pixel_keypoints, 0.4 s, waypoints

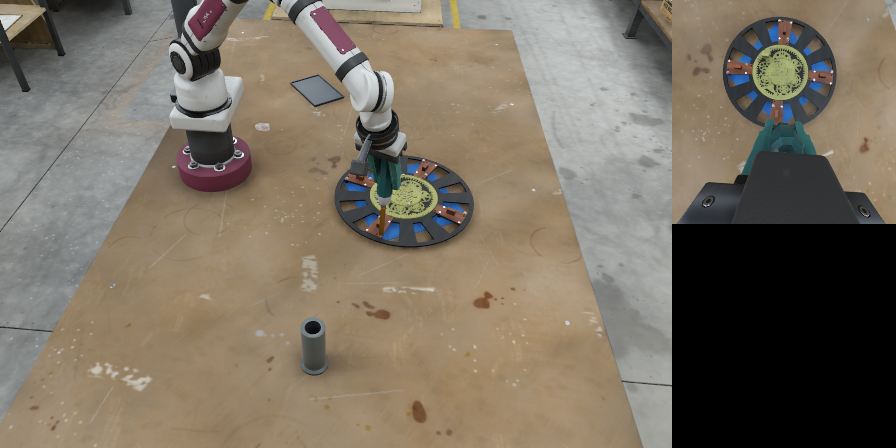R 97 -83 1026, 18 48 86, 86 36 -37, 28. Camera 1563, 0 -72 -69

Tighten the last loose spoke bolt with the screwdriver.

R542376502544430497553435507
